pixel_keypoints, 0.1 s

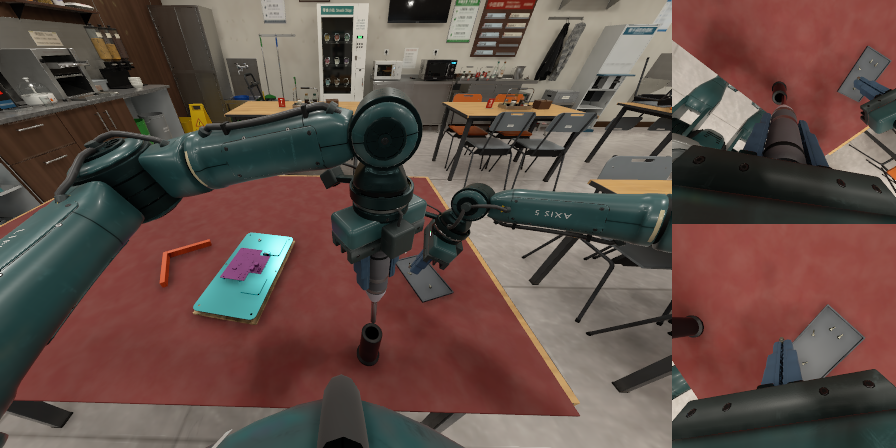R 197 107 551, -28 71 65, 32 -57 76, 2. L 60 75 338, 7 79 61, 88 -34 34, 36. Base. Camera 513, 0 -79 -61

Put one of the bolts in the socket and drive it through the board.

R602525466568576469568569460 L513451567531544528521553569 B500500500
